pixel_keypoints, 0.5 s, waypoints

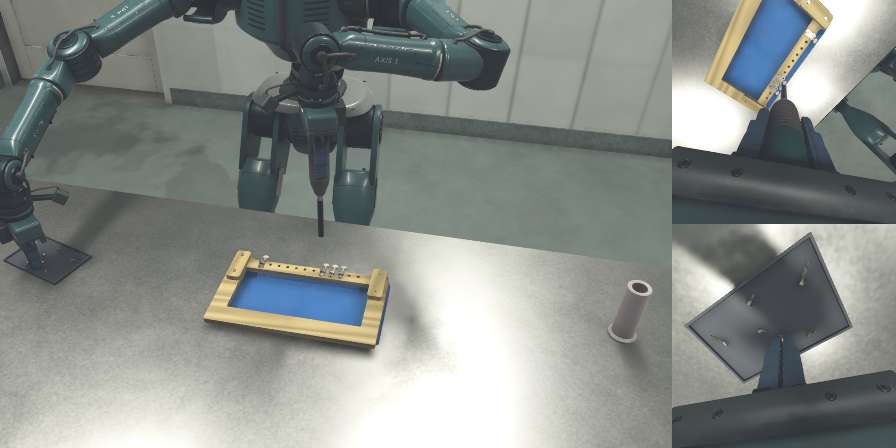R -598 76 1252, 0 80 61, 67 45 -60, 2. L -29 -102 1078, 1 79 61, -19 -60 78, 35. Base. Camera 832, 0 -80 -61

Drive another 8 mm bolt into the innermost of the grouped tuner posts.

R186454481206528478209534480 L480314500480404487483414512 B500500500
